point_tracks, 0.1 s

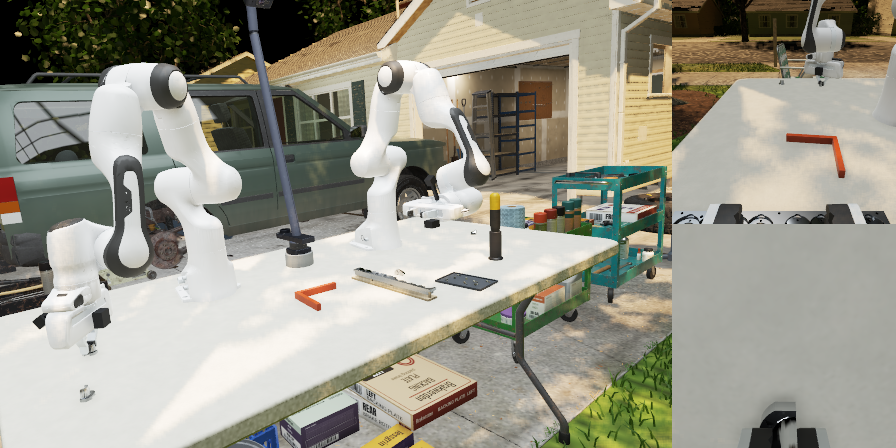R -560 275 1065, 7 98 18, 2 -18 98, 11. L 245 -30 1415, -78 18 -60, -62 -10 78, 42. Camera 447, -8 -98 -19
0: (78.2, 293.9, 1.043)
1: (83.5, 347.6, 1.049)
2: (90.8, 341.6, 1.080)
10: (442.4, 206.8, 1.486)
11: (408.9, 212.2, 1.439)
12: (424.4, 213.9, 1.390)

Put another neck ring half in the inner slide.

0: (78.2, 284.7, 1.038)
1: (83.9, 338.4, 1.046)
2: (90.4, 333.2, 1.074)
10: (438.1, 207.7, 1.473)
11: (404.2, 213.4, 1.425)
12: (419.6, 215.1, 1.377)
